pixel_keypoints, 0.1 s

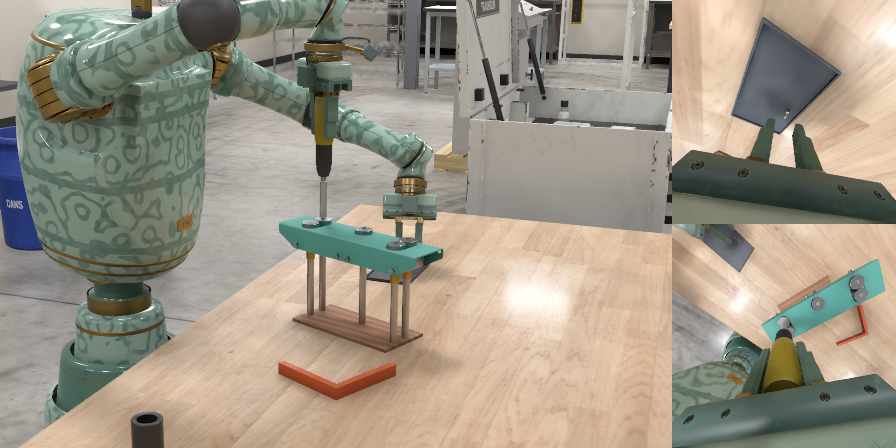R -22 -166 1726, -1 96 26, 52 23 -82, 34. L 149 60 2028, -4 99 -14, 100 3 -7, 26. Base. Camera 635, 1 -97 -26

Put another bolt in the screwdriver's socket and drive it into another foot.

R487260500481359498494365503 L572457500 B500500500
